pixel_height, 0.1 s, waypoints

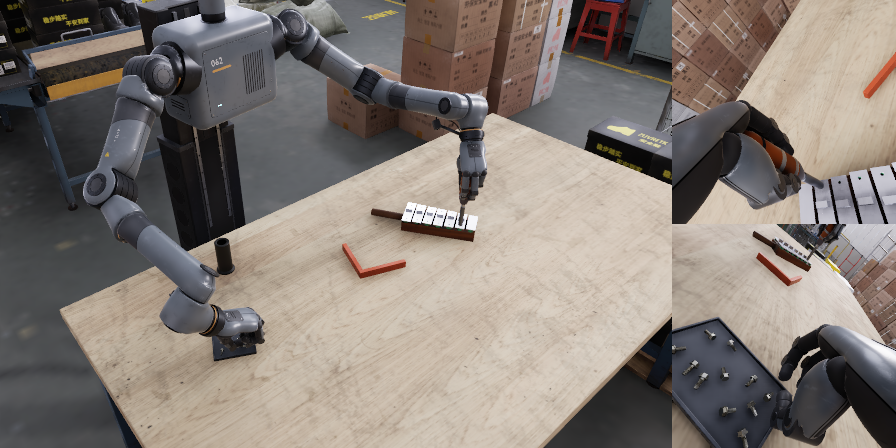R -208 968 868, 7 99 8, 86 -10 50, 3, tips 18 33 108, 25 60 109, 6 43 75, -13 40 67. L 342 834 1282, 0 100 3, -6 -3 100, 21, tips 17 -28 123, 25 -65 124, 6 -66 123, -14 -43 56. Base. Camera 991, 0 59 81, 100 1 0

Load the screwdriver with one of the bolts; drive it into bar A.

R246342023500500500499t500500500i500500500m500500499r500500499 L463192153501499500486t504470488i499515495m500513495r500500501 B500500500
